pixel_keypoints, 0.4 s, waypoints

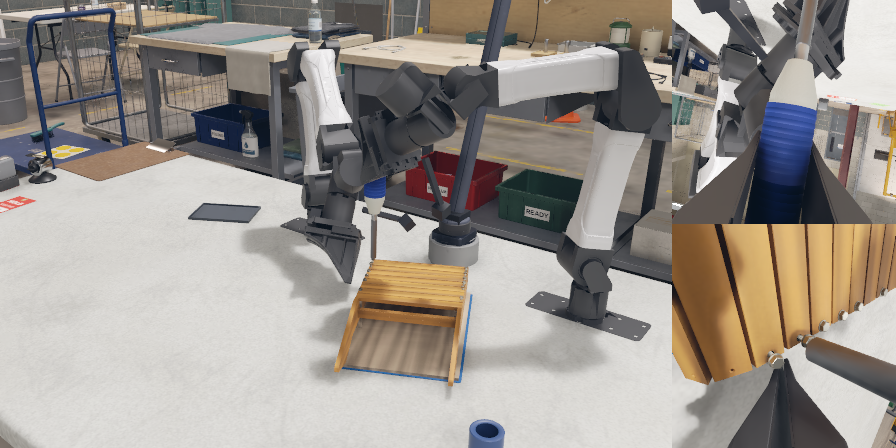R 23 95 1277, -21 94 -26, -11 -29 -95, 3. L 65 -79 1201, -54 17 83, -79 25 -56, 37. Camera 618, -2 -92 -38

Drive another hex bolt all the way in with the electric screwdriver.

R525484500512579500511575500 L582405498526435501546426496
